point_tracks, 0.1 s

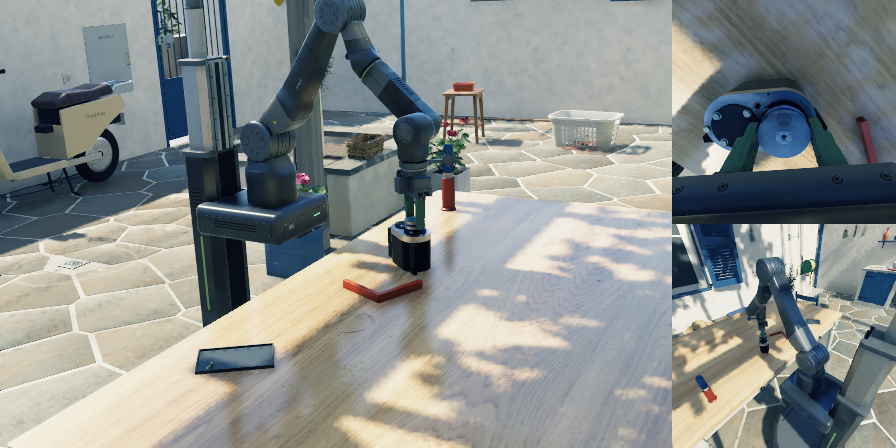R 193 -7 1925, 5 95 29, 31 26 -91, 51. Base. Camera 1441, -5 -96 -29
0: (412.7, 172.4, 1.889)
1: (408.1, 216.6, 1.957)
2: (419.9, 224.1, 1.892)
base: (0.000, 0.000, 0.000)

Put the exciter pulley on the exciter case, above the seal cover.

0: (412.6, 172.8, 1.890)
1: (406.9, 216.1, 1.965)
2: (421.1, 225.3, 1.886)
